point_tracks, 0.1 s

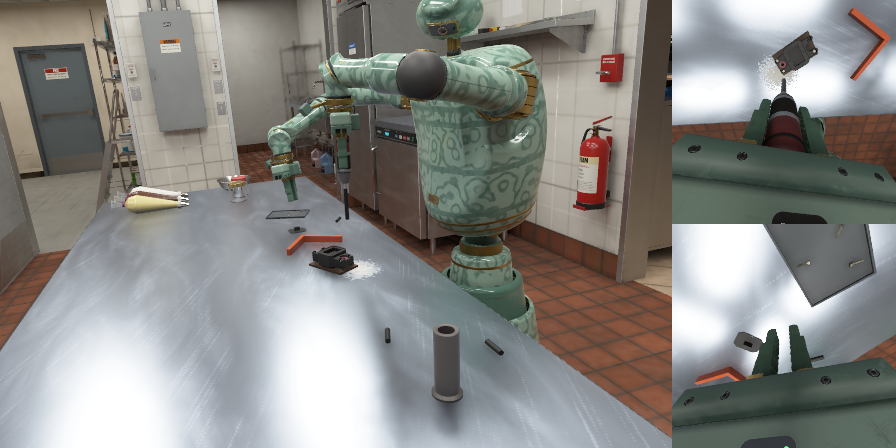R -152 -93 1742, 22 97 13, 49 -22 84, 14. L 18 -152 1212, 7 96 28, 0 -28 96, 34. Base. Camera 480, -8 -96 -28
0: (284.0, 163.1, 1.727)
1: (289.0, 197.4, 1.728)
2: (294.5, 195.7, 1.757)
10: (339.1, 111.0, 1.178)
11: (342.0, 159.3, 1.237)
12: (342.3, 162.8, 1.186)
base: (0.000, 0.000, 0.000)

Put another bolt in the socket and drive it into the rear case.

0: (284.2, 163.0, 1.769)
1: (285.9, 196.8, 1.783)
2: (293.4, 194.8, 1.804)
10: (339.1, 110.6, 1.177)
11: (342.1, 159.2, 1.232)
12: (342.3, 162.1, 1.191)
